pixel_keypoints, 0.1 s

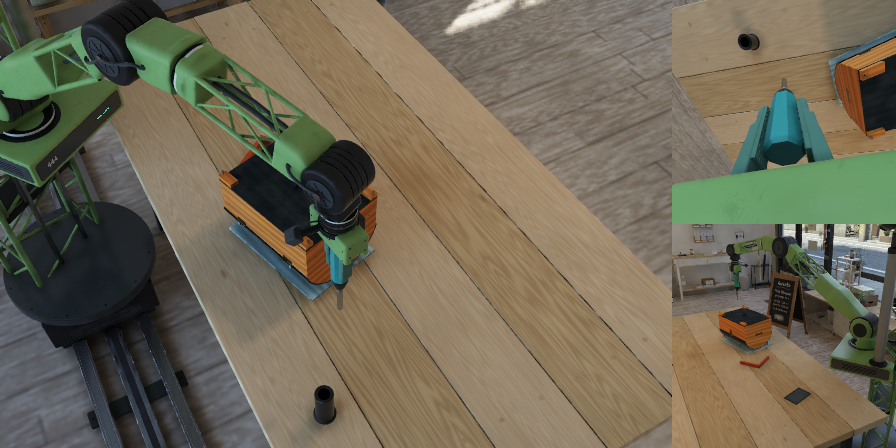R 5 82 1267, 1 64 77, -55 -64 54, 32. Base. Camera 1368, -1 -63 -77

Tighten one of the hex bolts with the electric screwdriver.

R509460514512530520505519506 B500500500
